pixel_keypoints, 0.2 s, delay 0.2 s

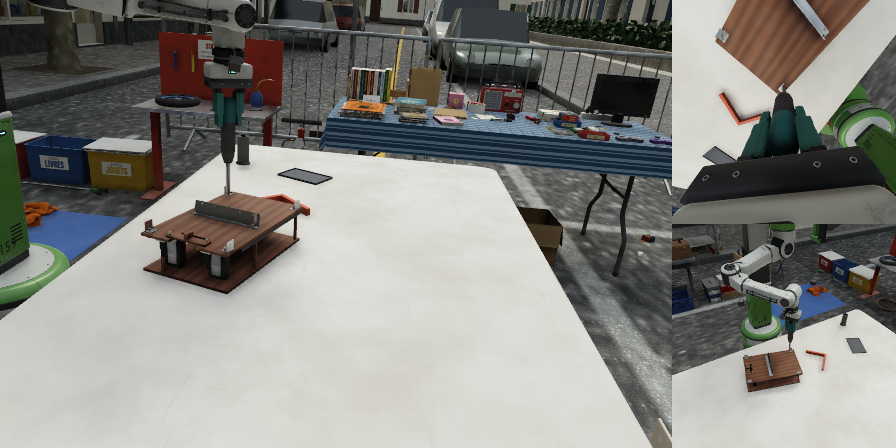R -241 -232 1236, -8 93 37, -87 12 -48, 33. Base. Camera 1266, 7 -93 -36

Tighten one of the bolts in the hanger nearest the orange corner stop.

R392258498396341492388341505
